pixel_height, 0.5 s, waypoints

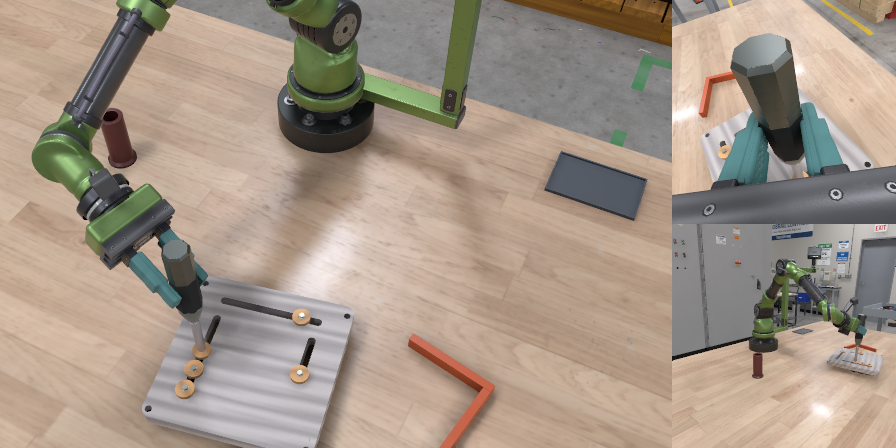R -177 764 533, 68 42 -60, -66 1 -75, 31. Camera 957, 0 77 64, 100 -1 0

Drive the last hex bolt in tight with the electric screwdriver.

R185287188500500501469
